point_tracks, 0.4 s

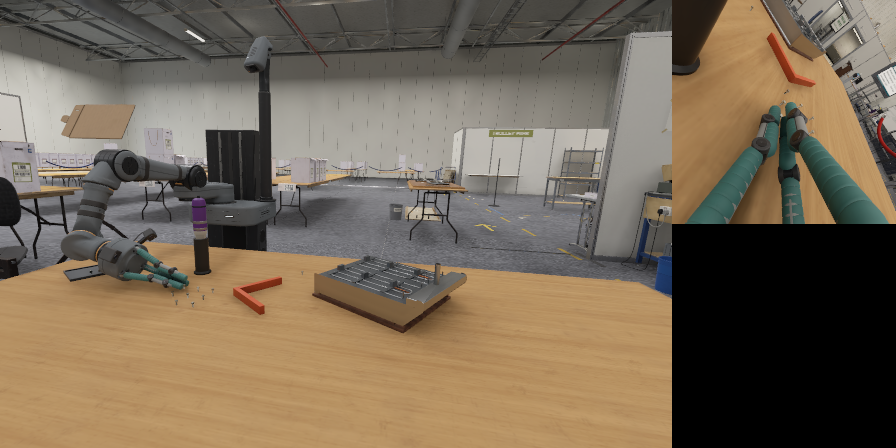R -389 145 802, 94 32 -14, 28 -93 -22, 10. Base. Camera 1086, 2 -98 -19
0: (139.4, 264.6, 0.818)
1: (179.2, 285.8, 0.805)
2: (181.3, 275.3, 0.798)
base: (0.000, 0.000, 0.000)

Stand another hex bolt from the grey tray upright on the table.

0: (139.4, 265.4, 0.819)
1: (179.2, 286.5, 0.806)
2: (181.3, 276.3, 0.800)
